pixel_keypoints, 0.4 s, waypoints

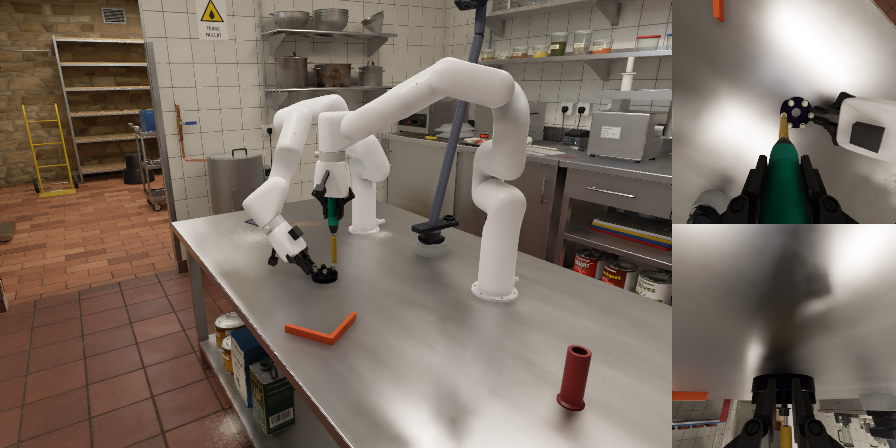R -89 129 1380, 65 76 -1, 36 -30 88, 16. L -8 -39 1295, 1 95 31, -93 -10 35, 33. Camera 584, -2 -95 -31

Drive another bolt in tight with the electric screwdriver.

R446516500469562505472558495 L496423499493482495499484504
